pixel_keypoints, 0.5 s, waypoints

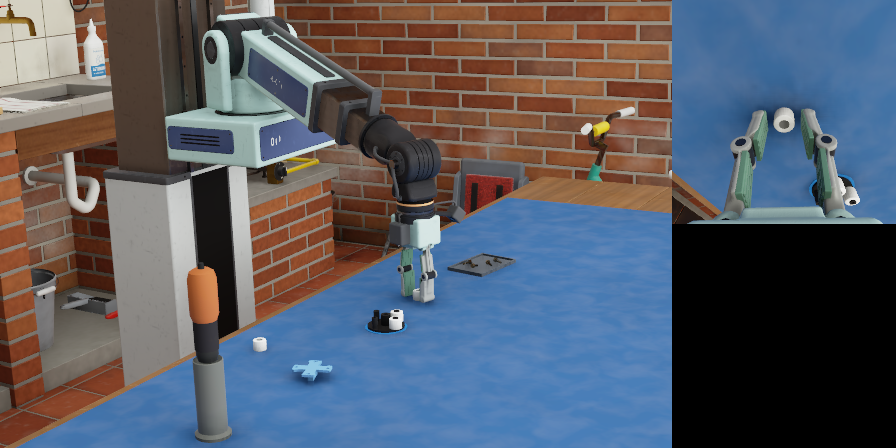R 141 114 1938, 4 97 25, 62 17 -77, 35. Base. Camera 1379, -4 -97 -25

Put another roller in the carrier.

R577483498573581493583586503
